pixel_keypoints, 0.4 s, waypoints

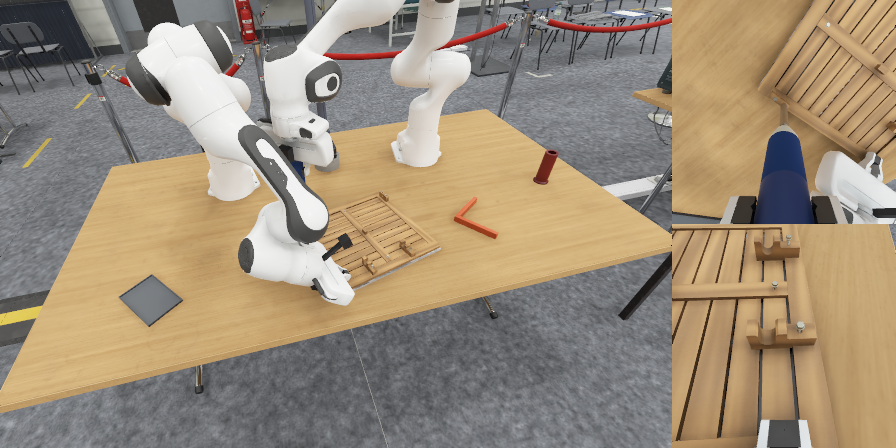R 22 129 879, 74 24 63, 43 57 -71, 0. L -100 -145 891, 5 75 66, 89 26 -36, 33. Camera 1467, -5 -75 -65

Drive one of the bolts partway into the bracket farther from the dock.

R471565508505570511509580505 L455352503465418508457416495
